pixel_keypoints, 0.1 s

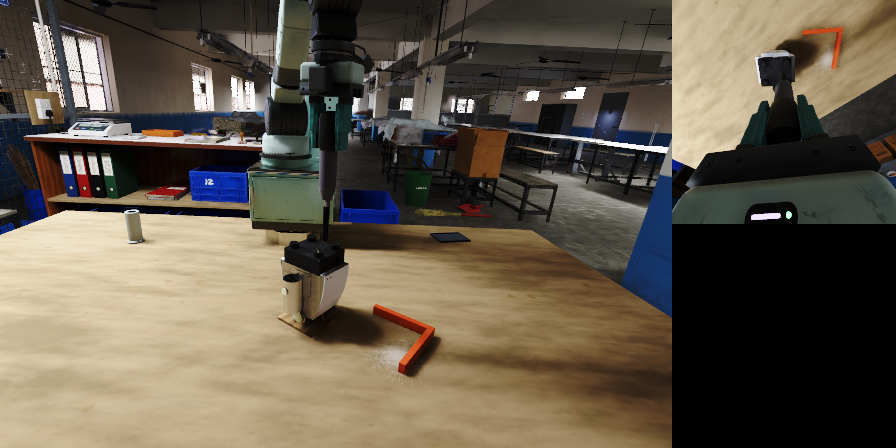R -11 -141 585, -5 95 32, 87 20 -46, 37. Camera 413, 4 -95 -32

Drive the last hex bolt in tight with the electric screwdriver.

R485261477478376465487377493
